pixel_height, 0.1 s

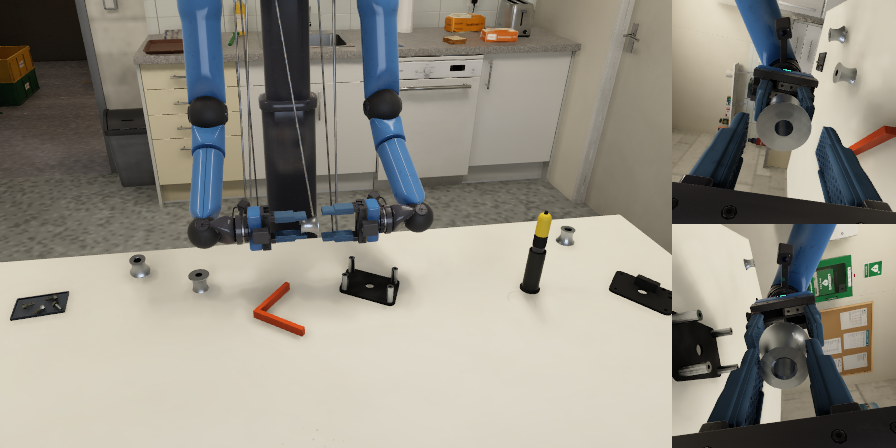R -78 636 1120, 99 0 16, 0 -100 0, 39. L -18 636 1129, -99 0 -16, 0 100 0, 60. Base. Camera 802, 0 49 87, 100 -1 0

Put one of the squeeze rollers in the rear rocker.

R300224167500500500490 L319223166500500500500 B500500500
